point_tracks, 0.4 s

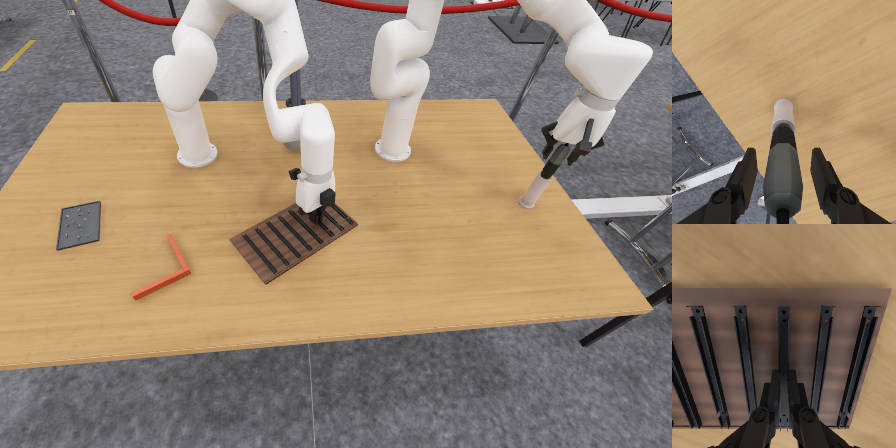R -55 -28 957, -6 64 77, 76 -47 45, 9. L 606 -191 930, -6 64 77, -94 -29 17, 56. Camera 1514, 6 -64 -77
0: (315.7, 181.4, 0.865)
1: (311.0, 215.5, 0.951)
2: (319.1, 210.7, 0.964)
10: (587.3, 112.7, 0.838)
11: (545.1, 148.5, 0.937)
12: (574.7, 155.7, 0.924)

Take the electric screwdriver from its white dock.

0: (315.3, 182.3, 0.868)
1: (311.9, 215.5, 0.955)
2: (317.5, 212.2, 0.964)
10: (586.0, 115.2, 0.842)
11: (544.2, 150.7, 0.941)
12: (573.6, 157.8, 0.928)
